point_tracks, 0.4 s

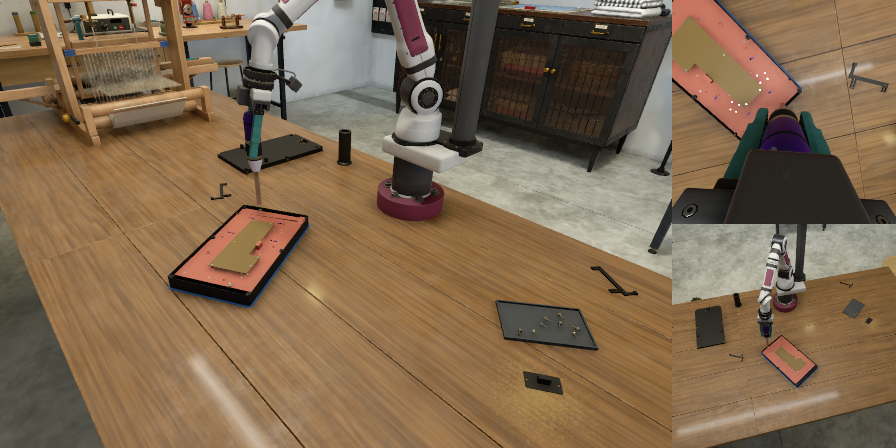R -190 -168 962, -20 88 44, -38 -48 79, 35. Camera 538, 1 -86 -52
0: (256.4, 94.2, 0.909)
1: (252.9, 152.4, 0.940)
2: (247.5, 144.1, 0.983)

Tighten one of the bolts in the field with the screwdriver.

0: (256.9, 96.0, 0.911)
1: (251.6, 151.3, 0.956)
2: (249.6, 148.2, 0.972)
